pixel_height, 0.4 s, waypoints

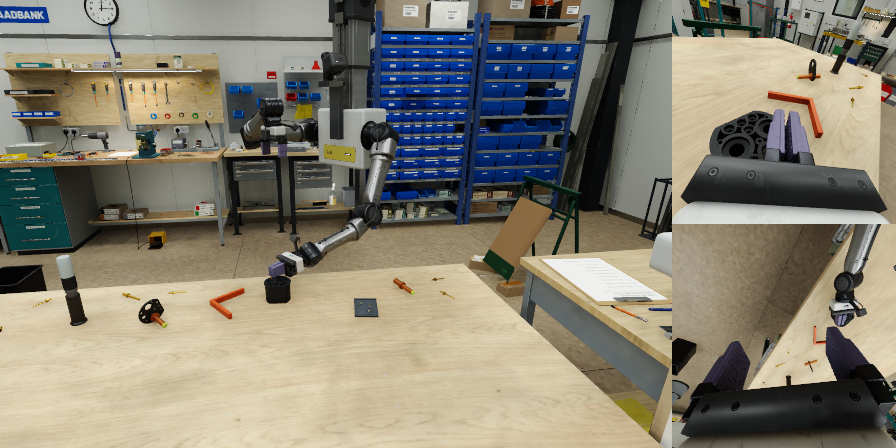R -249 219 1570, 0 100 0, 73 0 -68, 94. L -228 595 1264, -71 7 -70, -70 0 71, 4. Base. Camera 689, 0 32 95, 100 1 0

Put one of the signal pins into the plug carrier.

L272271092500500500496 B500500500
